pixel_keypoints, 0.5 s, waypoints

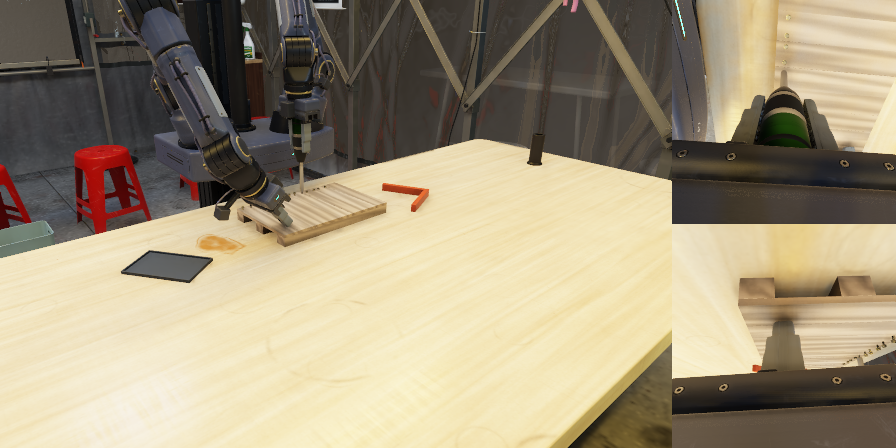R -111 -8 1113, 44 55 71, -71 -27 65, 0. L -90 -198 1265, 0 92 40, 64 31 -70, 38. Base. Camera 477, 0 -92 -40

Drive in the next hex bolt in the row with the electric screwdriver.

R420447501453497499445492503 L462314502469388505458383499 B500500500
